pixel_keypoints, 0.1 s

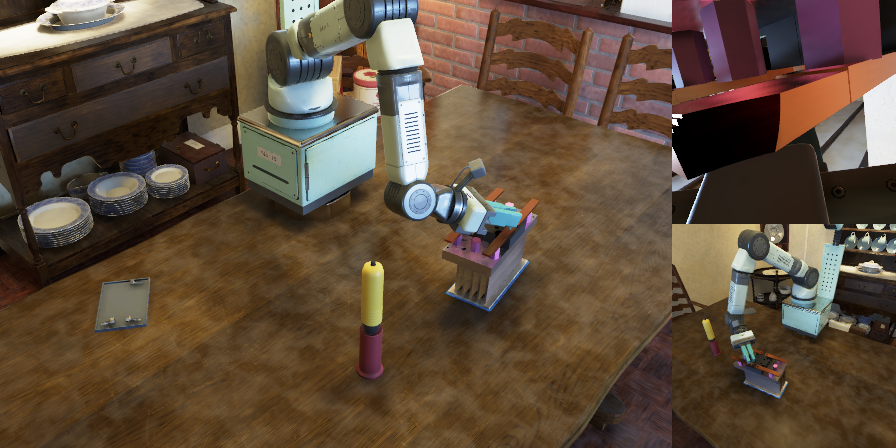R 329 -14 1274, 90 14 42, -29 -52 80, 10. Camera 877, 0 -84 -55

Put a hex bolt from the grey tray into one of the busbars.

R620475501675493504669485498
